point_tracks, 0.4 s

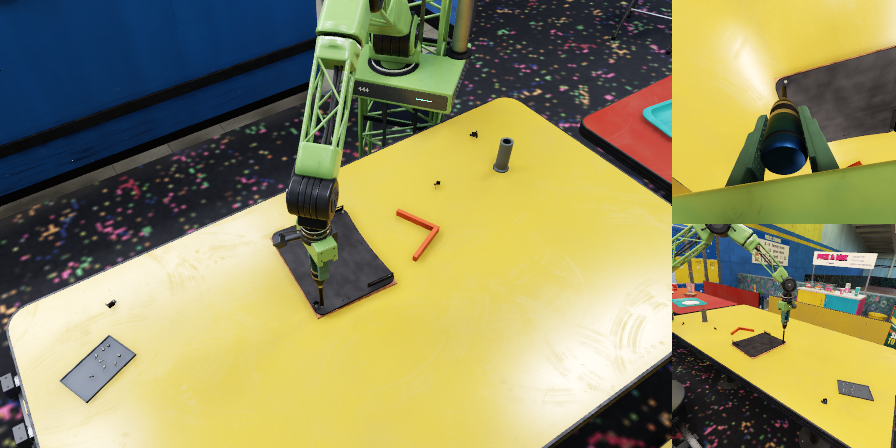R -39 109 1333, 3 68 73, -45 -65 61, 36. Base. Camera 1971, -3 -68 -73
0: (315.3, 235.7, 1.245)
1: (323.5, 278.7, 1.316)
2: (312.9, 261.9, 1.350)
base: (0.000, 0.000, 0.000)

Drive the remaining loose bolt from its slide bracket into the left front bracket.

0: (314.6, 235.0, 1.245)
1: (321.9, 276.6, 1.319)
2: (313.2, 262.8, 1.347)
